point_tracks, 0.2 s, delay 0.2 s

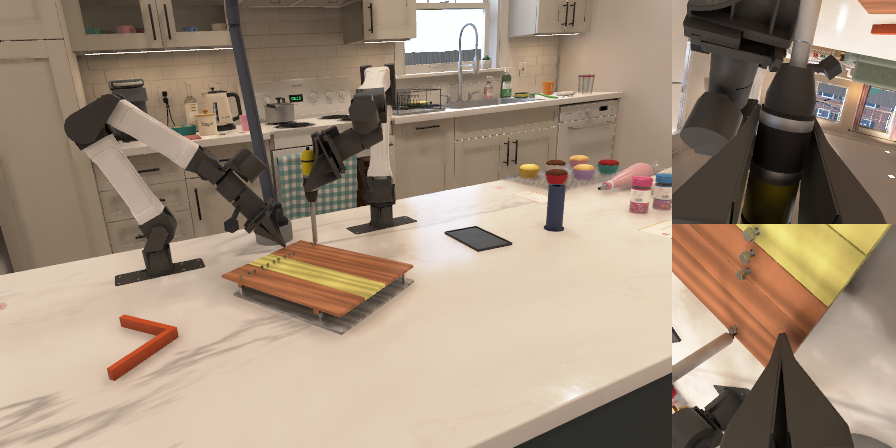R -125 44 1077, 70 68 20, -71 67 22, 0. L -61 -86 1050, -89 46 0, 16 31 -94, 32. Camera 412, -7 -95 -30
0: (242.2, 206.3, 1.053)
1: (283.8, 239.2, 1.075)
2: (277.8, 244.9, 1.080)
10: (355.2, 160.5, 1.050)
11: (309.1, 187.7, 1.026)
12: (306.7, 182.3, 1.074)

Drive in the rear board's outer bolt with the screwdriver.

0: (242.2, 206.3, 1.053)
1: (283.8, 239.2, 1.075)
2: (277.8, 245.0, 1.080)
10: (355.1, 160.4, 1.052)
11: (308.8, 186.9, 1.032)
12: (306.8, 182.8, 1.071)
